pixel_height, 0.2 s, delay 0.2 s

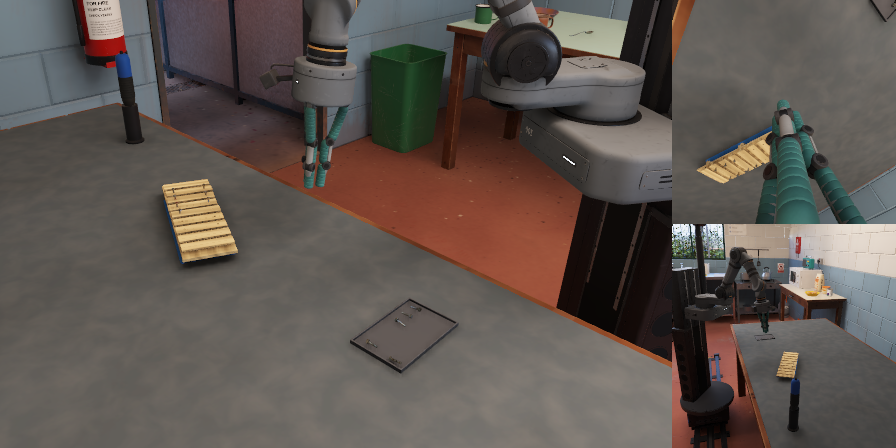R -34 455 967, -11 99 -8, 57 0 -82, 11. Base. Camera 612, 1 49 87, 100 -1 0

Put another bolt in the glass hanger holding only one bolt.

R312178158500500500500 B499500604
